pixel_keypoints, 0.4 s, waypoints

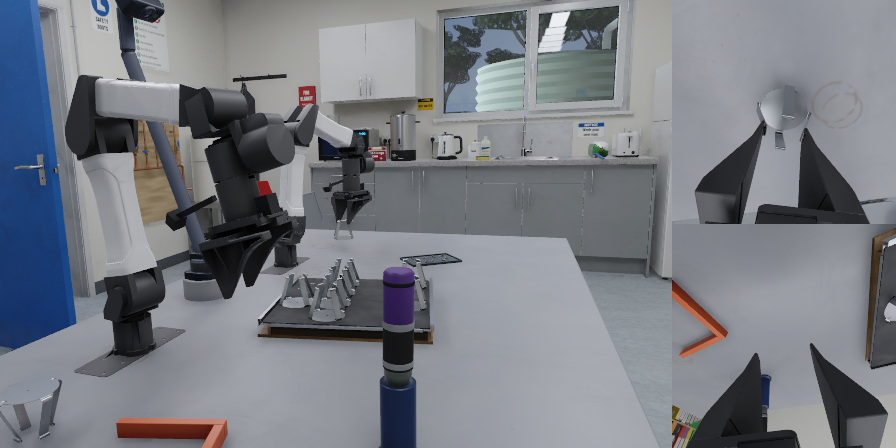R -141 87 714, 26 96 7, 34 -16 93, 57. L 23 -12 1594, 3 99 16, -73 -9 68, 43. Camera 344, -3 -99 -16

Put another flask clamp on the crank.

R378469500387600500415578500 L533429431532487436539490431
